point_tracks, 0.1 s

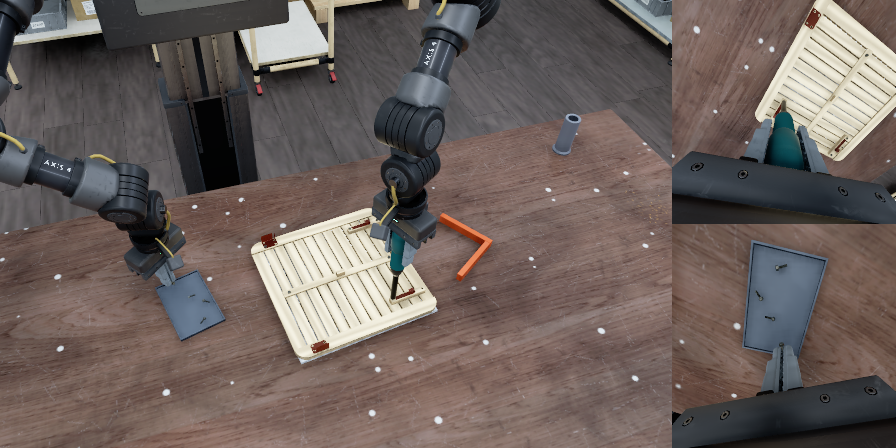R -345 111 1188, 2 65 76, -55 64 -53, 2. L 116 52 1072, -1 67 74, -67 -56 50, 34. Base. Camera 1007, 1 -67 -74
0: (151.3, 240.4, 1.096)
1: (170.2, 273.3, 1.194)
2: (162.7, 280.7, 1.182)
10: (404.2, 206.0, 0.983)
11: (387.4, 242.7, 1.086)
12: (408.6, 259.8, 1.058)
base: (0.000, 0.000, 0.000)

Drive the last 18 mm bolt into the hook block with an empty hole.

0: (146.9, 229.8, 1.079)
1: (178.7, 261.6, 1.174)
2: (172.3, 270.6, 1.163)
10: (403.8, 207.3, 0.986)
11: (393.7, 249.1, 1.079)
12: (401.6, 255.5, 1.069)
